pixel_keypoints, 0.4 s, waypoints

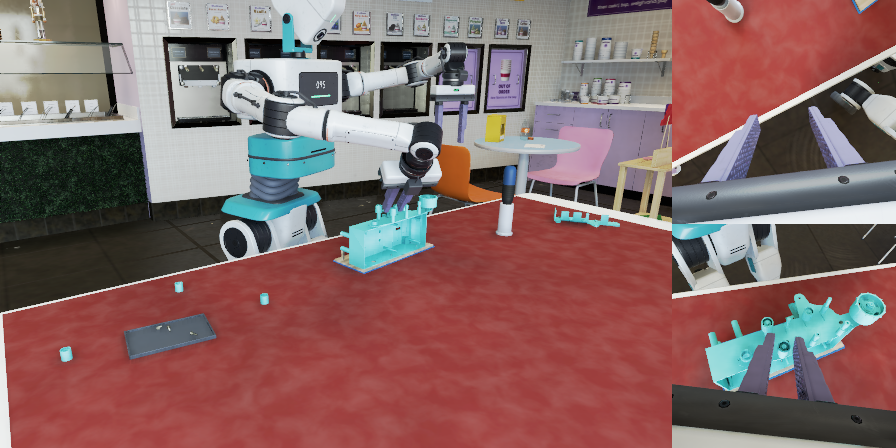R 142 -45 1194, -15 47 87, 98 -7 20, 25. L 360 -268 1534, 1 96 29, -97 8 -24, 66. Base. Camera 462, -1 -95 -30

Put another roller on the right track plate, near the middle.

R563394467542443467560441467 B500500500
